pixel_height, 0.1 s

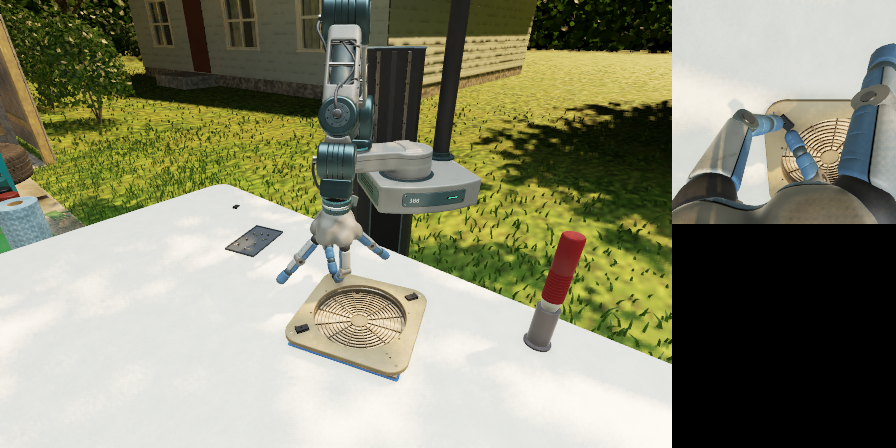R -3 471 664, -1 100 4, 37 4 -93, 11, tips 0 -15 157, 124 0 139, 0 15 157, -124 0 138. Base. Camera 523, 0 47 88, 100 0 0

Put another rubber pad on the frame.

R335269055500500500514t500490500i500500500m500510500r499500500 B500500500
